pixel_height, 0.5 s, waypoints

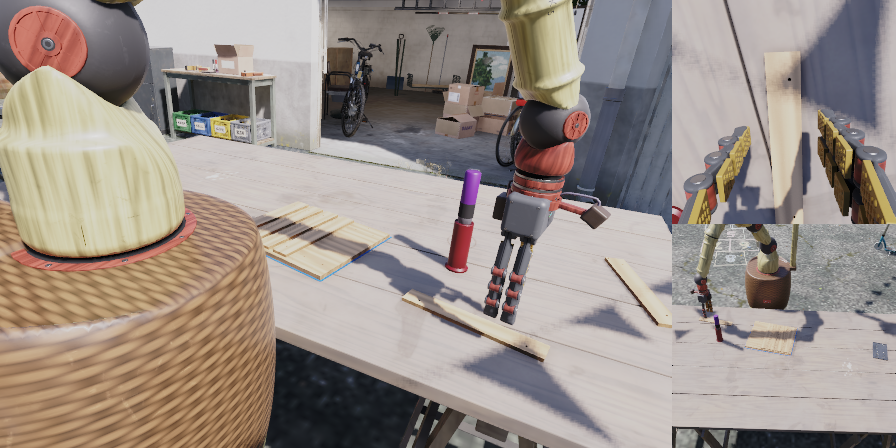R 287 362 546, 0 100 0, -62 0 -79, 62. Base. Camera 437, 2 41 91, 100 -4 0

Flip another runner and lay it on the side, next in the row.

R491316028500500500490
